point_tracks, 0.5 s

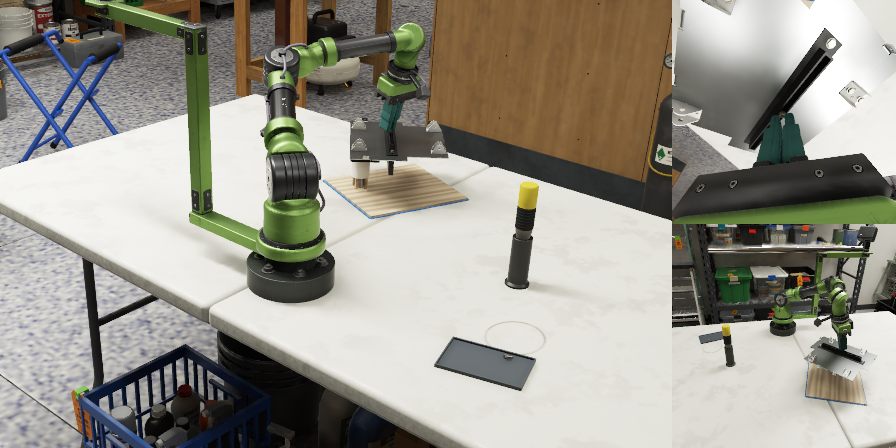R 121 -232 2113, -20 79 58, -73 28 -63, 6. Camera 1618, 3 -90 -43
0: (399.3, 77.4, 2.044)
1: (390.9, 122.0, 2.121)
2: (383.2, 124.3, 2.105)

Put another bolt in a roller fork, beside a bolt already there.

0: (399.4, 57.8, 2.028)
1: (389.4, 103.8, 2.104)
2: (383.7, 105.5, 2.090)
